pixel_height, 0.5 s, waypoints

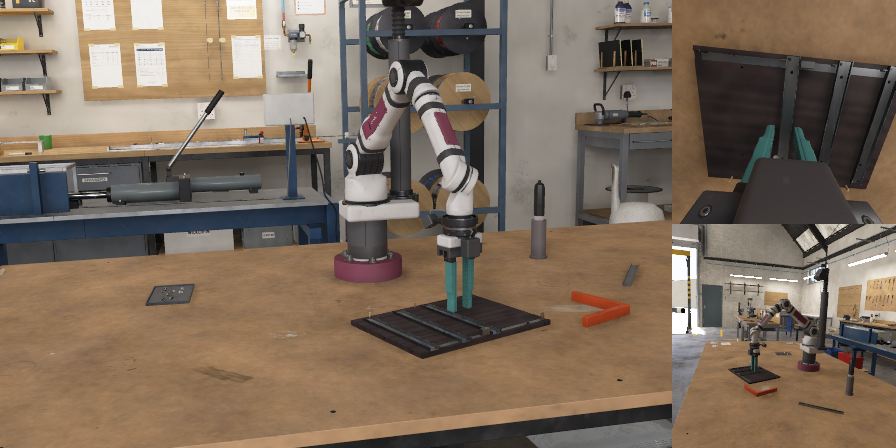R 227 405 1330, 0 100 1, -85 0 -52, 27. Camera 447, -1 18 98, 100 3 0

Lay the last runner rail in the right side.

R481285066498492496506
